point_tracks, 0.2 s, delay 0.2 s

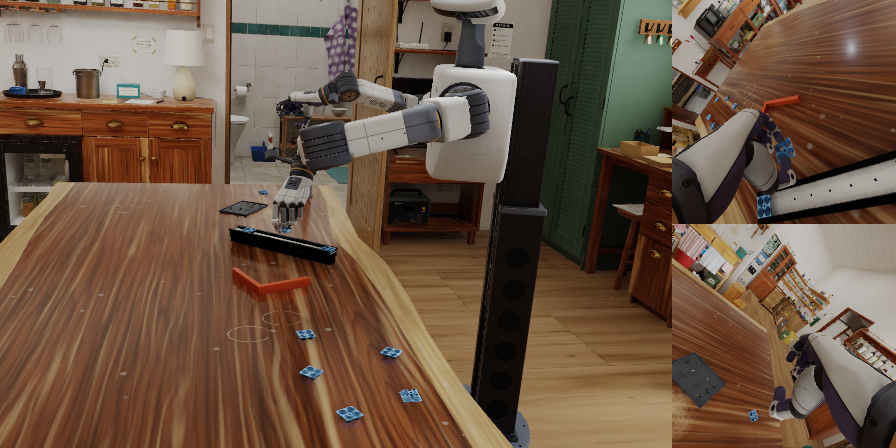R -152 -319 2185, -49 77 41, -86 -50 -10, 26, tips 16 19 106, 17 76 107, 6 44 74, -10 40 66, -21 39 60. L -127 18 1699, -5 96 28, 36 -24 90, 13, tips 16 -28 106, 17 -66 107, 6 -45 65, -10 -43 58, -22 -41 53. Base. Camera 574, 5 -96 -28
0: (304.8, 90.4, 2.135)
1: (293.3, 126.1, 2.187)
2: (280.7, 118.7, 2.182)
3: (0.016, 0.019, 0.106)
4: (0.017, 0.076, 0.107)
5: (0.006, 0.044, 0.074)
6: (-0.010, 0.040, 0.066)
7: (-0.021, 0.039, 0.060)
10: (285.1, 183.0, 1.666)
11: (286.4, 228.7, 1.714)
12: (280.7, 232.0, 1.685)
13: (0.016, -0.028, 0.106)
14: (0.017, -0.066, 0.107)
15: (0.006, -0.045, 0.065)
16: (-0.010, -0.043, 0.058)
17: (-0.022, -0.041, 0.053)
base: (0.000, 0.000, 0.000)

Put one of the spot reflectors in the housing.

0: (304.8, 90.2, 2.136)
1: (293.3, 126.0, 2.187)
2: (280.6, 118.5, 2.183)
5: (0.006, 0.044, 0.073)
6: (-0.010, 0.041, 0.066)
10: (280.6, 185.6, 1.739)
11: (281.3, 230.1, 1.781)
12: (277.2, 231.9, 1.764)
13: (0.016, -0.030, 0.105)
14: (0.018, -0.062, 0.106)
15: (0.006, -0.045, 0.066)
16: (-0.010, -0.043, 0.057)
17: (-0.021, -0.041, 0.053)
